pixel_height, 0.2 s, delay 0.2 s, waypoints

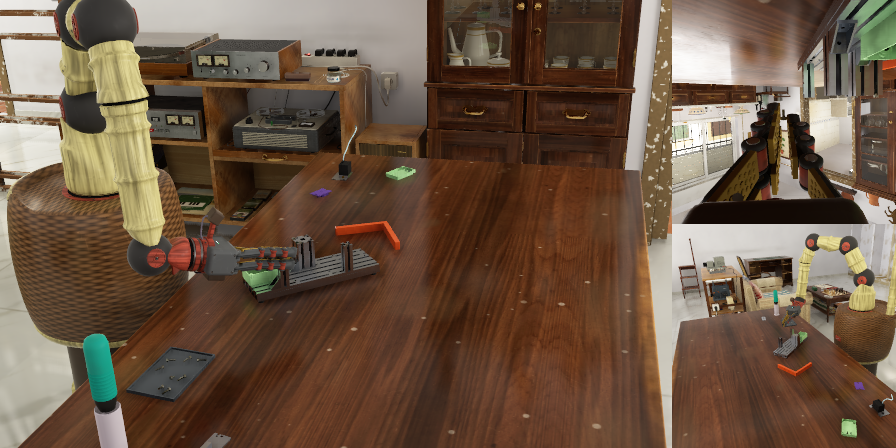R -132 690 1467, 85 27 45, -47 0 88, 6. Base. Camera 809, -2 39 92, 100 4 0

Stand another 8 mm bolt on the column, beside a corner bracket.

R276249117500500500498 B500499500
